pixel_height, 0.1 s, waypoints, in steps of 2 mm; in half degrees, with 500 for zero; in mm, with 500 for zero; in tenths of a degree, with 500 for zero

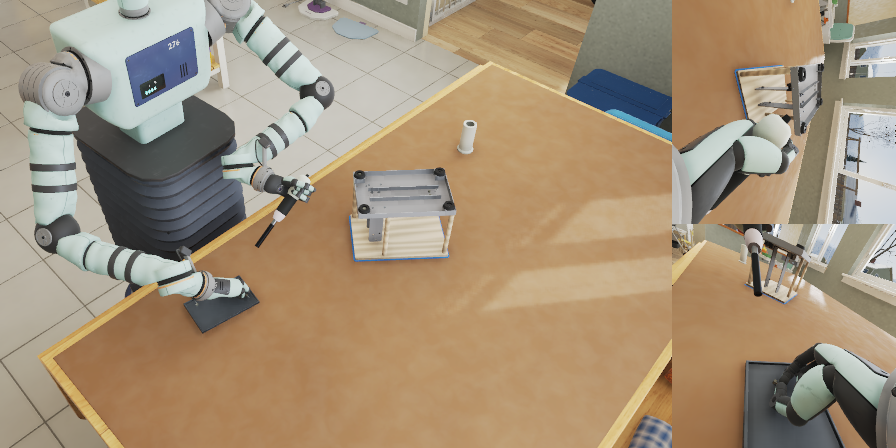R -229 1131 858, 0 93 38, 100 0 0, 0, tips 16 34 90, 16 45 91, 6 37 53. L -55 944 1003, 59 -38 -71, -66 -74 -15, 0, tips 31 -54 86, 16 -29 61, 5 -28 60. Base. Camera 1892, 1 72 69, 100 -1 0

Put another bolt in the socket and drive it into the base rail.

R234293381500519499500t501504497i501495497m500499501 L309203459488498515500t498491494i501491479m499489487 B500499500
